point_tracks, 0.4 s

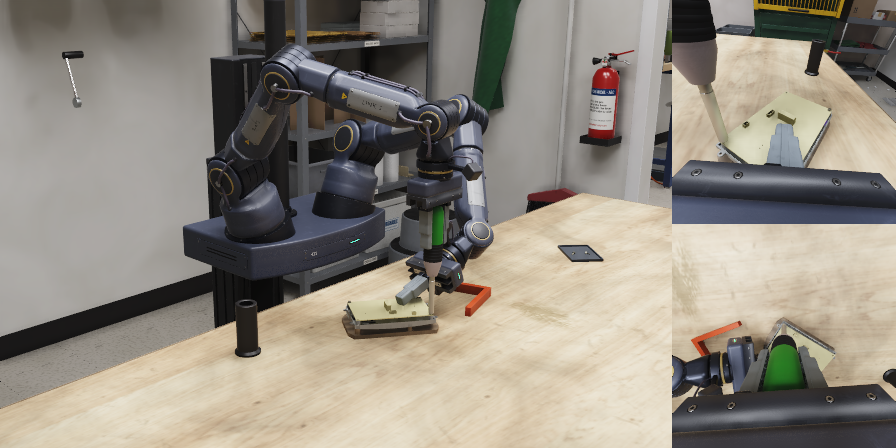R 182 29 1529, 1 96 28, -69 21 -69, 35. L 133 146 1617, -71 51 -49, -66 -21 72, 0. Base. Camera 644, 0 -96 -28
0: (434.3, 175.7, 1.495)
1: (441.5, 235.2, 1.548)
2: (423.6, 241.8, 1.509)
10: (441.1, 264.4, 1.677)
11: (398.5, 295.4, 1.625)
12: (405.8, 298.2, 1.610)
base: (0.000, 0.000, 0.000)

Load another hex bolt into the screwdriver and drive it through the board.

0: (434.4, 178.1, 1.495)
1: (440.7, 237.7, 1.547)
2: (424.7, 243.7, 1.513)
10: (440.6, 267.0, 1.679)
11: (398.0, 299.0, 1.629)
12: (406.0, 302.2, 1.613)
